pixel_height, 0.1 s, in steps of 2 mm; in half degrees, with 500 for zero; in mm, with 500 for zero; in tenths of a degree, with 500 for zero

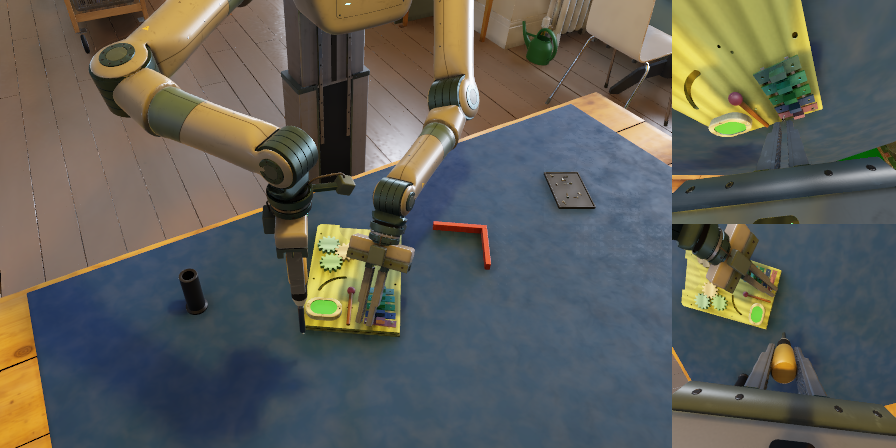R -69 728 622, 1 100 0, 4 0 -100, 35. L 57 935 687, -22 79 -58, 93 0 -36, 11. Base. Camera 1736, 0 69 72, 100 0 0

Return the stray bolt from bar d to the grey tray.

R297276504500500500466 L364318399500500500500 B500500500
